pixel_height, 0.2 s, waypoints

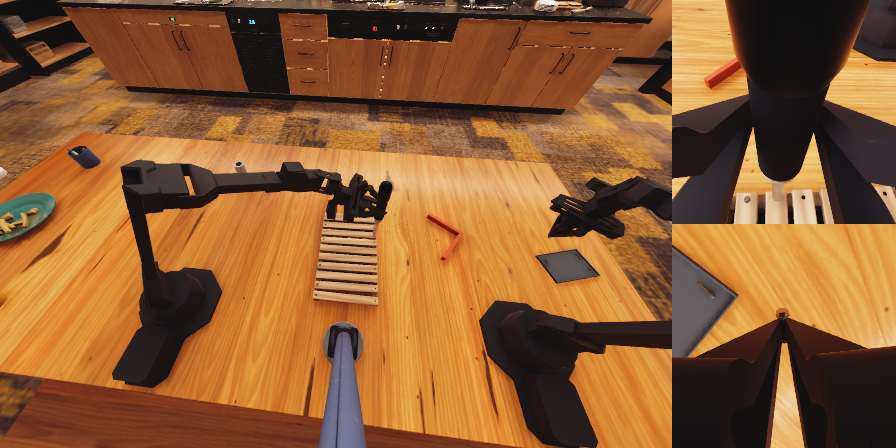R 618 532 354, -7 99 13, -82 -13 55, 2. L 131 487 407, 91 40 -14, -16 0 -99, 29. Camera 659, 0 81 59, 100 0 0

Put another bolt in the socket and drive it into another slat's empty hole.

R539227126502524508498 L381208171500500500495
